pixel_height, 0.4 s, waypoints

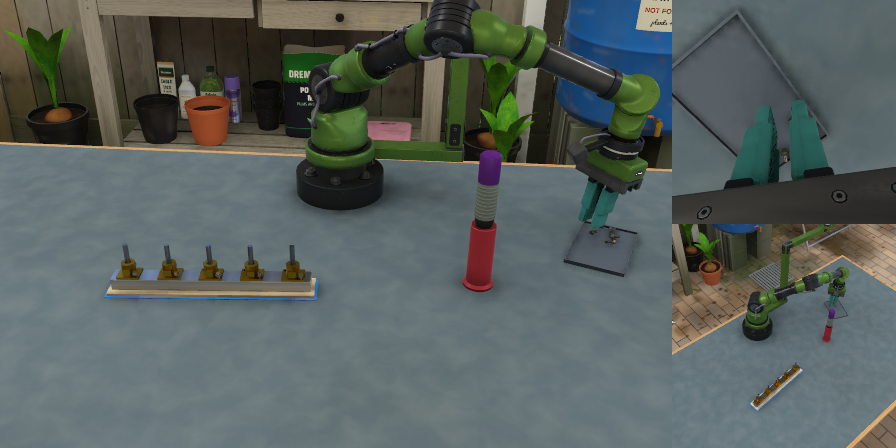R 431 618 1100, -13 99 4, -59 -11 80, 15. Camera 668, 0 50 87, 100 1 0

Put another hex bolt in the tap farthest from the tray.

R590220034501497498500
